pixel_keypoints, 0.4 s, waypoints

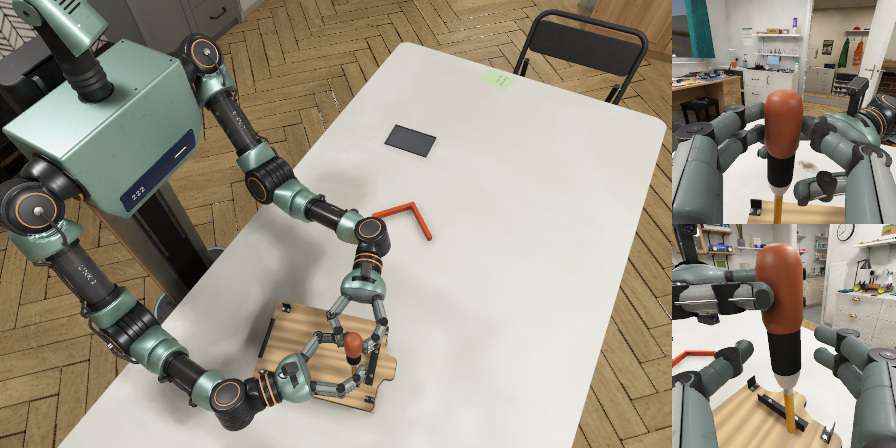R 29 252 851, 93 -33 19, 38 74 -55, 55, tips 0 -37 145, 12 35 146, -12 36 146. L 32 217 816, -20 80 -57, -98 -14 15, 28, tips 0 22 144, 12 -23 146, -12 -23 146. Base. Camera 1088, -5 -56 -83

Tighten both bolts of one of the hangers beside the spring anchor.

R456728501506664503523721499t500500500i500500500m500501500 L528587501509669500526674502t500469484i500526490m500525490 B500490500
